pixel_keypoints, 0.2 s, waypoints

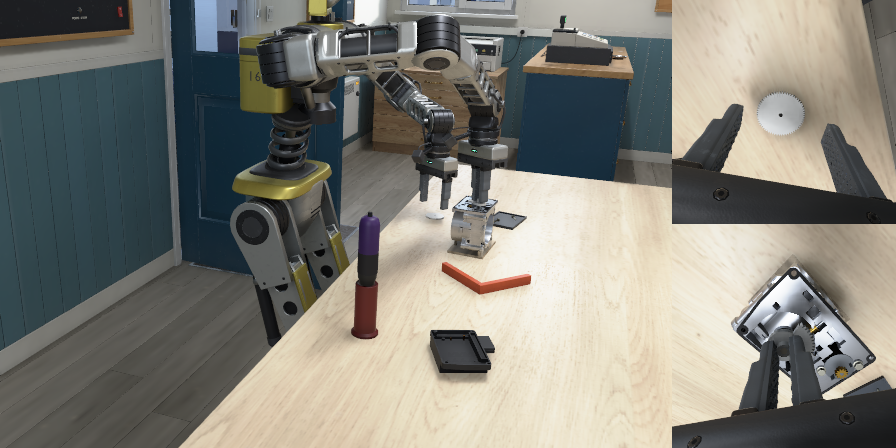R 326 -64 1578, 1 96 29, -53 -24 81, 11. L 255 -61 1815, -3 94 33, -56 -29 78, 70. Base. Camera 1338, 3 -94 -33

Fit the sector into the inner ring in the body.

R645376499646456502639453496 L600397500 B500500500
